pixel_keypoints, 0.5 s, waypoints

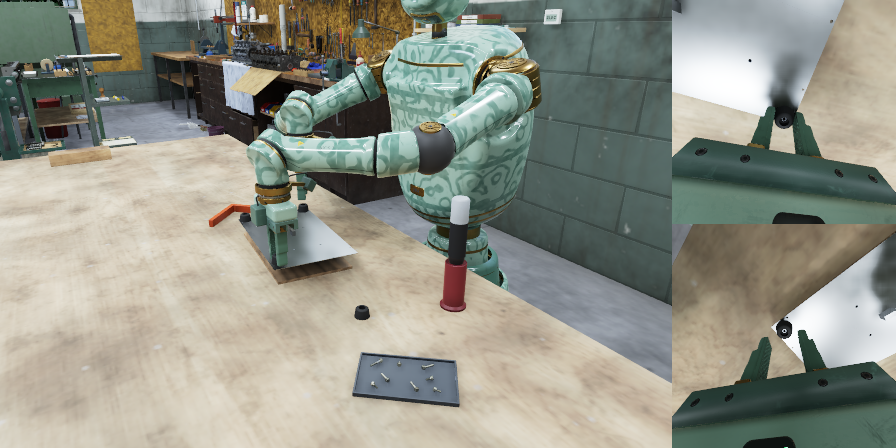R -86 -81 1285, 2 93 37, -3 37 -93, 38. L -115 64 1003, 2 93 37, 48 31 -82, 26. Base. Camera 1251, -2 -93 -37

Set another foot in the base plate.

R464383500 L438465501446555504439543499
